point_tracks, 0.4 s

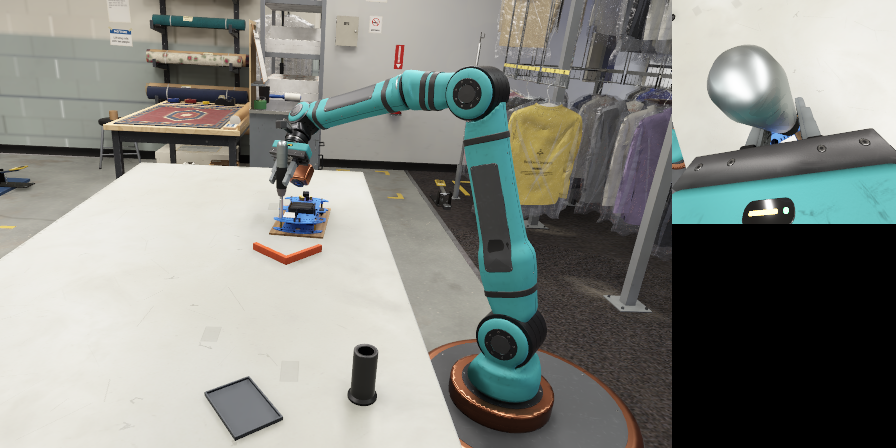R -161 -126 1412, -31 86 -41, -93 -17 33, 32. Base. Camera 534, 5 -94 -34
0: (292.9, 145.4, 1.461)
1: (286.5, 180.2, 1.403)
2: (270.4, 177.6, 1.420)
base: (0.000, 0.000, 0.000)

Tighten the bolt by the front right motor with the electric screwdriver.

0: (291.9, 144.6, 1.461)
1: (281.7, 178.6, 1.407)
2: (275.3, 177.7, 1.413)
